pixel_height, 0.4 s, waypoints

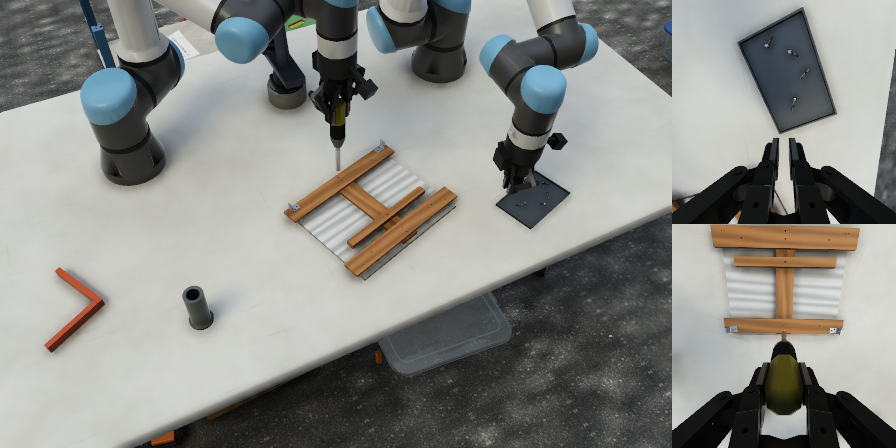R -4 850 969, 0 100 -1, -72 -1 -69, 32. L 363 988 893, 2 100 9, 35 8 -94, 11. Camera 1073, -1 78 62, 100 1 0

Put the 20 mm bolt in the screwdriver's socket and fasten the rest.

R337108225499500500490 L522189057490519503499
